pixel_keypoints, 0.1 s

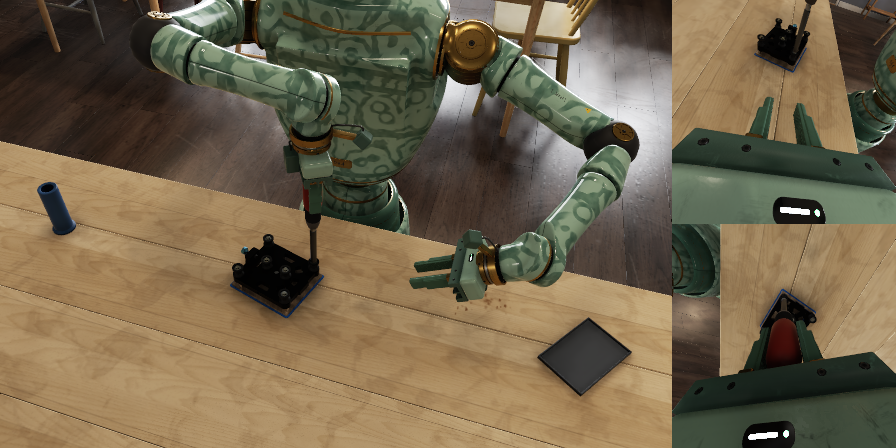R -41 -45 1032, -1 70 71, 22 69 -69, 34. L 152 92 1060, -83 16 53, 30 -67 68, 30. Base. Camera 917, 2 -71 -71

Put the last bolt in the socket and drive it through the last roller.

R475383502475458491477469513 L646562500 B500500500
